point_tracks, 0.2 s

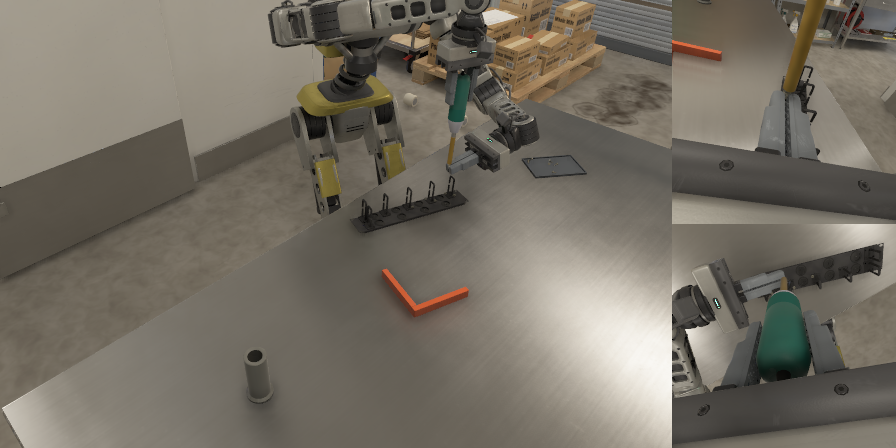R 264 -273 1177, 0 79 62, -91 25 -32, 36. L 274 -133 1292, -88 45 -18, -43 -56 71, 2. Base. Camera 1590, 0 -78 -62
0: (466.3, 40.0, 1.102)
1: (469.1, 93.2, 1.185)
2: (447.0, 97.9, 1.168)
10: (493.6, 145.0, 1.314)
11: (448.9, 164.2, 1.300)
12: (454.3, 168.7, 1.284)
base: (0.000, 0.000, 0.000)

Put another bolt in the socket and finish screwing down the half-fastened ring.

0: (466.1, 41.2, 1.104)
1: (467.0, 94.7, 1.186)
2: (448.8, 98.6, 1.171)
10: (493.7, 144.9, 1.314)
11: (449.2, 164.3, 1.299)
12: (454.2, 168.5, 1.285)
